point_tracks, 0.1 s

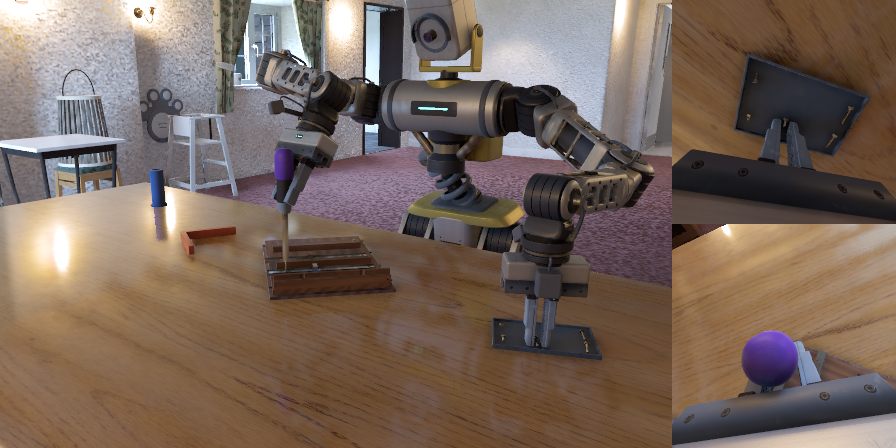R -92 -50 1024, -39 91 -11, -66 -19 72, 29. L 295 164 837, 0 97 26, 99 4 -16, 10. Base. Camera 1151, 0 -97 -26
0: (310.4, 134.9, 1.038)
1: (292.1, 197.3, 1.006)
2: (275.7, 192.9, 1.042)
10: (544.3, 257.4, 0.807)
11: (547.5, 336.3, 0.835)
12: (525.7, 334.8, 0.840)
base: (0.000, 0.000, 0.000)

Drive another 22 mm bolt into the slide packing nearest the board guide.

0: (309.9, 137.3, 1.039)
1: (286.9, 198.4, 1.019)
2: (280.3, 196.6, 1.033)
10: (544.2, 258.1, 0.807)
11: (547.5, 337.0, 0.835)
12: (525.6, 335.5, 0.840)
